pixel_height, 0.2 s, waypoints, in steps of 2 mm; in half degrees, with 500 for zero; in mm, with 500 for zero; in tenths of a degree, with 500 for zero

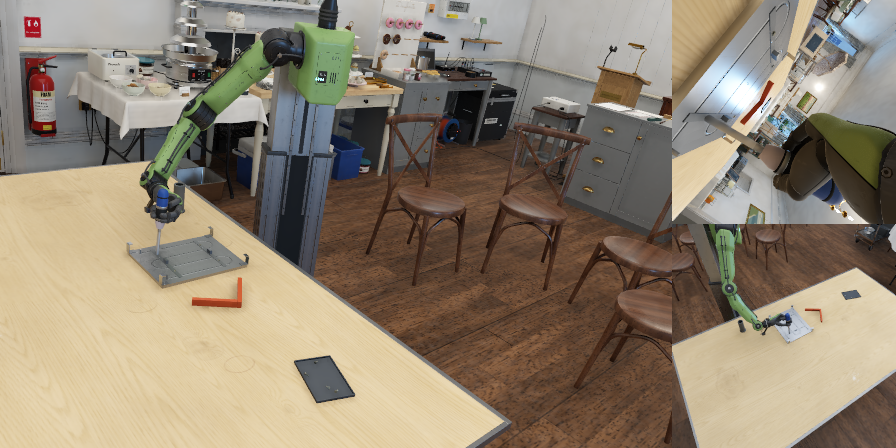R -410 762 1604, -15 0 -99, 99 3 -15, 11, tips 14 34 123, 22 61 124, 5 59 123, -10 43 55. Base. Camera 1657, 6 40 91, 99 -15 0

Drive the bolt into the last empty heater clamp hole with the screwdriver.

R157218444503502499489t505533484i499485495m500489493r500499501 B500500500
